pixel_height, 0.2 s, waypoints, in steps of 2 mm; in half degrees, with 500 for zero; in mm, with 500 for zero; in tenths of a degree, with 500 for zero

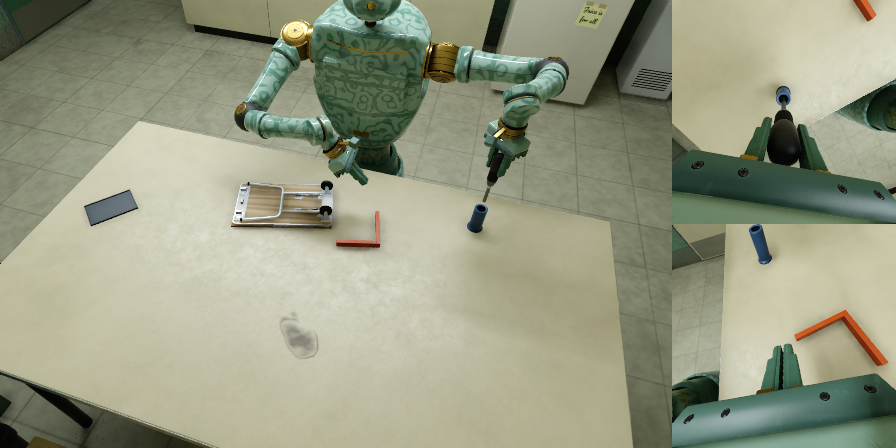R 88 972 1009, 64 74 -19, -29 0 -96, 2. L 440 843 926, -1 100 -1, -46 0 89, 34. Base. Camera 1854, 0 76 65, 100 -1 0

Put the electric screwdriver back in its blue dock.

R362179441500500500504 L495168504500500500490
